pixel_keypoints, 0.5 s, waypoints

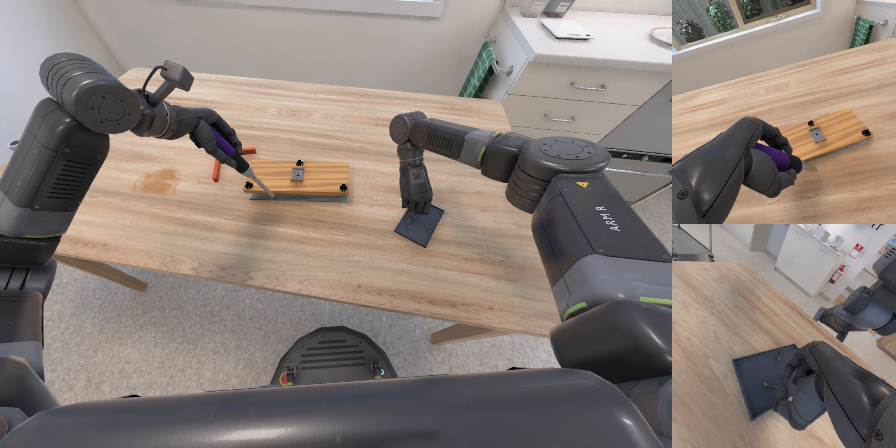R 236 -49 658, 16 52 84, 12 83 -54, 1, tips 18 35 107, 18 59 108, 6 43 74, -10 40 66, -22 39 59. L -221 -148 489, 37 52 77, 5 82 -58, 22, tips 14 -27 124, 23 -62 125, 6 -66 125, -11 -43 57, -22 -41 51. Base. Head -3 53. Camera 558, 1 -53 -85

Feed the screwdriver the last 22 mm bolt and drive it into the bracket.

R589439540580473537584485531t500500500i500499500m500500500r500500500l500500500 L350319497396402507398391490t500477492i499510496m501511496r500500499l501501501 B500500500 E499500
